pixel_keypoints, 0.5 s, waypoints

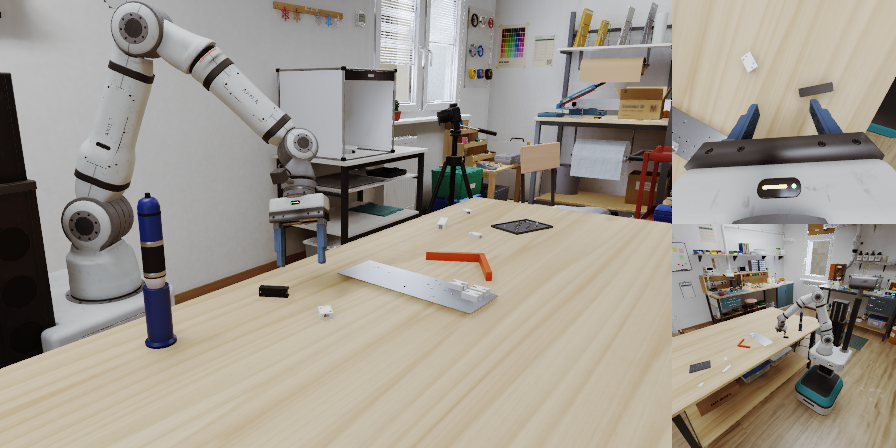R -67 67 999, 5 98 -21, -96 10 26, 72. Base. Camera 1147, 0 -97 -25

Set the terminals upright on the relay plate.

R431484535443565508397561496 B500500500
